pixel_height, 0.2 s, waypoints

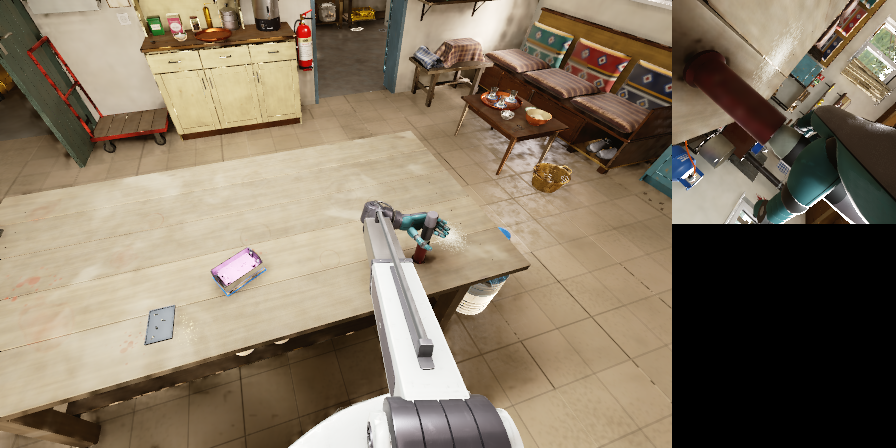R 333 769 640, 69 11 -72, 70 18 69, 87, tips 15 -4 122, 21 98 121, 4 99 123, -12 100 120, -28 98 101. Base. Camera 905, 0 73 68, 100 0 0

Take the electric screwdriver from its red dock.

R439242136500500500501t500500500i500500500m500500500r500500500l500500500 B500500500
